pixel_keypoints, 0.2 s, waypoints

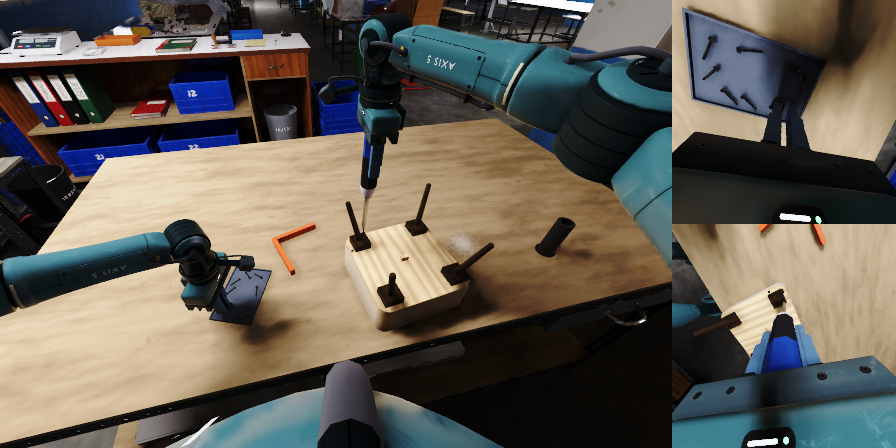R 69 -113 544, -1 73 69, -14 -68 72, 31. L -254 182 620, 1 73 68, -7 68 -73, 8. Base. Head 2 43. Camera 576, 0 -73 -68

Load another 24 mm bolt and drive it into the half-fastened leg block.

R541321503536418523533409482 L369575507384633502389613509 B500500500 E501500
